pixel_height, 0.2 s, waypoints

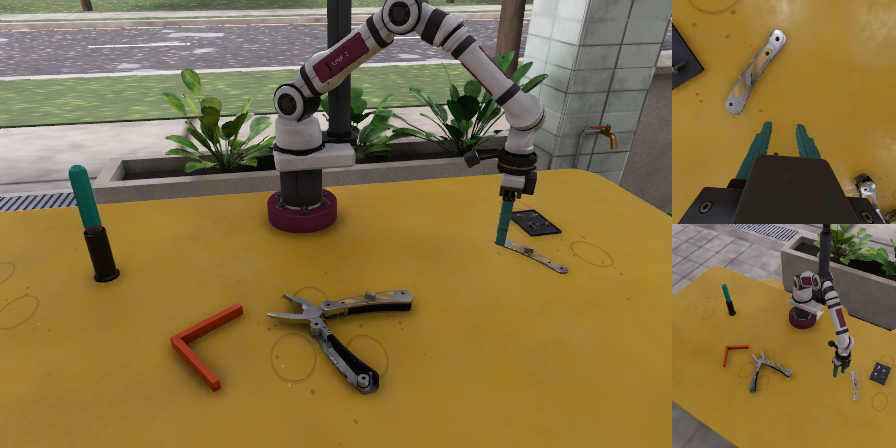R 331 474 825, -1 100 0, -35 -1 -94, 34. Camera 548, 0 48 88, 100 0 0

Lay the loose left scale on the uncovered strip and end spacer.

R518230067500500498500
